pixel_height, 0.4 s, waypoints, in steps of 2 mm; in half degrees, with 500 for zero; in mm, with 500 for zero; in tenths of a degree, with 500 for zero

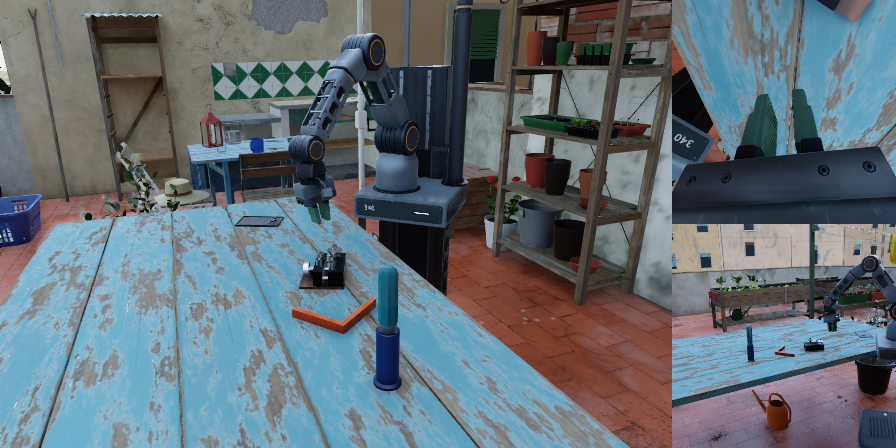R -53 396 1222, 15 99 8, -84 17 -52, 19. Base. Camera 1277, -1 32 95, 100 3 0

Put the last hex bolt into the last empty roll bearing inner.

R308210437473537477500 B500500500
